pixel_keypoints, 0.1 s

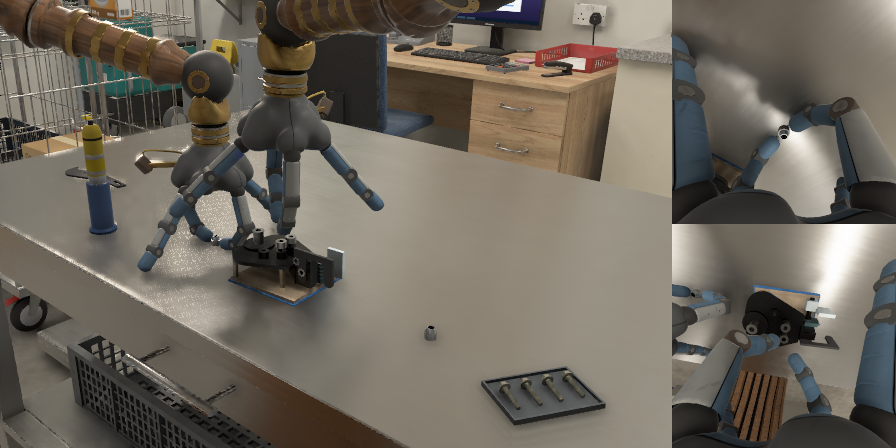R -79 -10 1040, -6 93 36, 26 36 -89, 25, tips 0 -22 179, 144 0 159, 0 22 179, -146 0 157. L -201 35 1215, -1 93 37, -77 -25 59, 26, tips 0 23 162, 143 0 160, 0 -23 162, -146 0 157. Base. Camera 488, 1 -93 -37

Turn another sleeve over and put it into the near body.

R447368501442479503448497499t500501500i502500498m500500500r500500500 L377433501373528499389538502t500497501i503500497m500504501r500500500 B500500500
